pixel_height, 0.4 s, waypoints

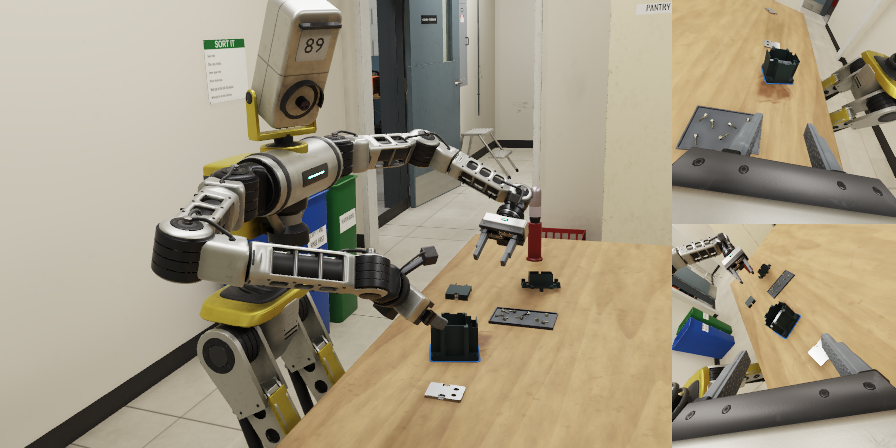R 124 467 1200, 43 53 73, 61 42 -67, 99. L 350 531 1660, -50 53 -69, -85 -12 52, 58. Base. Camera 667, -1 25 97, 100 6 0

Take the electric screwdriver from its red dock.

R418303201500500500500 L498247138485449515500 B500500500
